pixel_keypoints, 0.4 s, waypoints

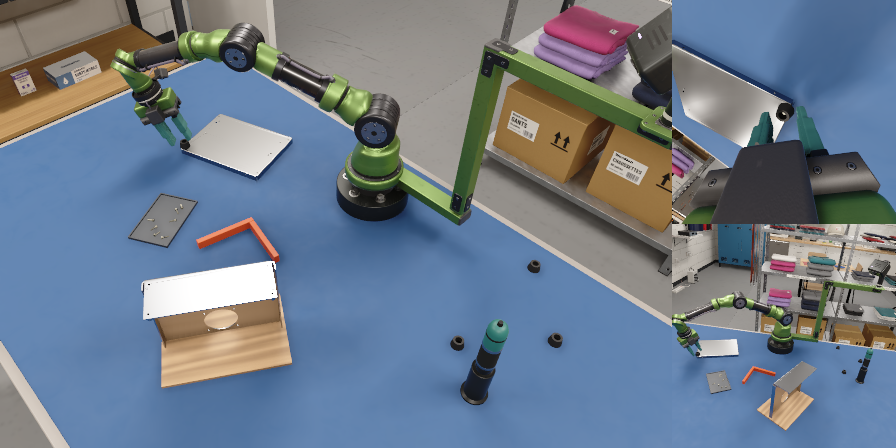R -394 -220 1404, 34 64 69, -94 28 21, 35. Camera 913, 1 -69 -72

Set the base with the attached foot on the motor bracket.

R322322512357372511338382511
